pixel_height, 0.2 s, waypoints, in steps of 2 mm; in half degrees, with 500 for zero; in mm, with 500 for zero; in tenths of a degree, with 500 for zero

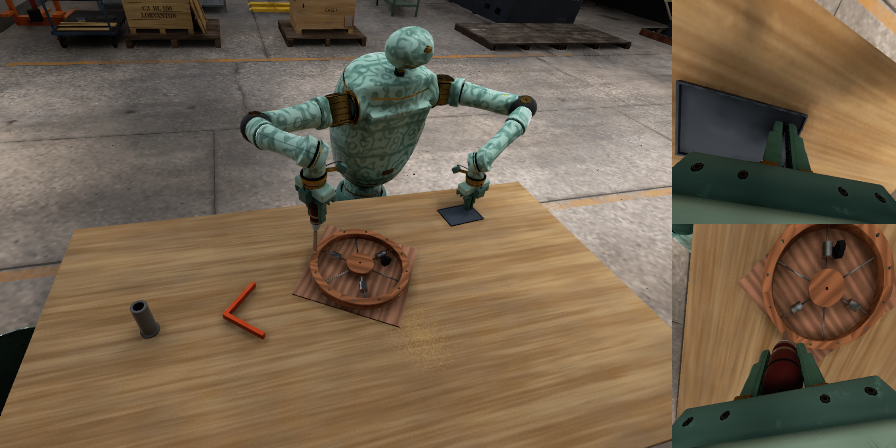R -12 673 790, 8 99 8, 70 0 -71, 35. L 567 855 1098, 14 99 6, 89 -15 43, 7. Base. Camera 1631, 4 66 75, 100 -6 0

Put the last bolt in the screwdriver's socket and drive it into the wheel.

R316213480500500500490 L467206388500500500504 B500500500
